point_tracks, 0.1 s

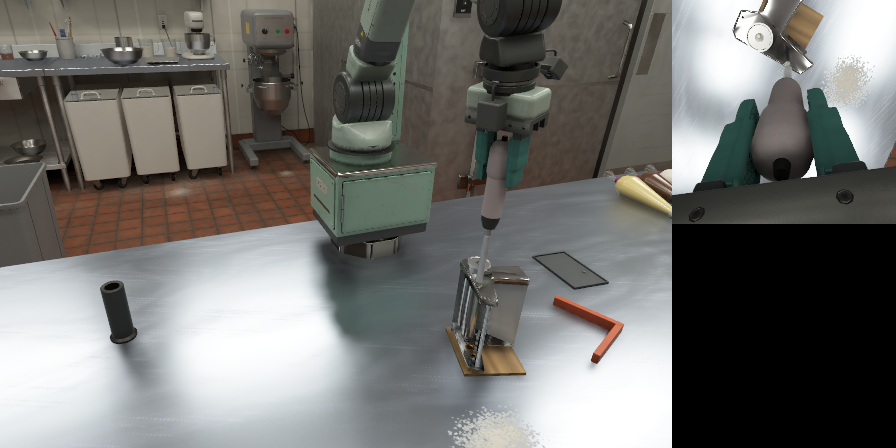R 234 -73 650, 9 85 52, 66 34 -67, 35. Camera 579, 1 -90 -44
0: (507.3, 88.3, 0.588)
1: (481.2, 167.2, 0.669)
2: (516.0, 177.5, 0.632)

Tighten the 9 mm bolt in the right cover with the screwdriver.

0: (509.0, 89.7, 0.591)
1: (485.7, 168.9, 0.668)
2: (514.2, 177.3, 0.638)
